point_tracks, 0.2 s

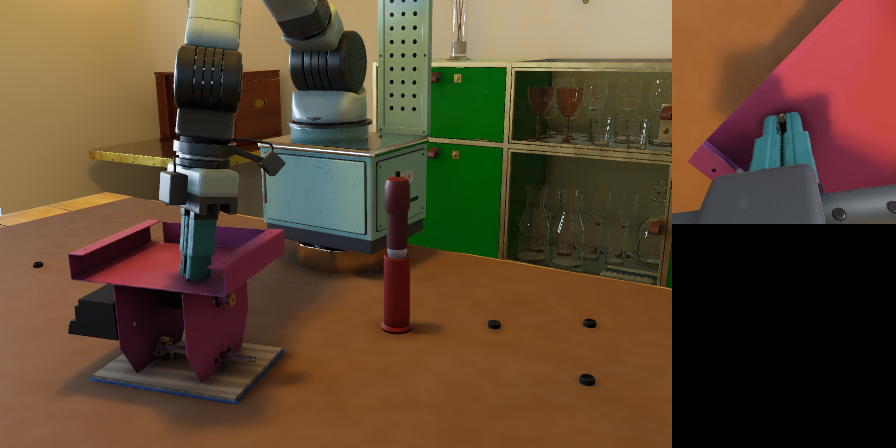R -170 52 820, -10 98 16, -60 -19 78, 6. Camera 417, -2 -97 -26
0: (201.6, 167.4, 0.801)
1: (199.6, 268.8, 0.810)
2: (190.0, 263.6, 0.830)

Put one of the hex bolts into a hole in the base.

0: (201.8, 167.5, 0.801)
1: (202.3, 270.3, 0.805)
2: (187.7, 262.2, 0.836)
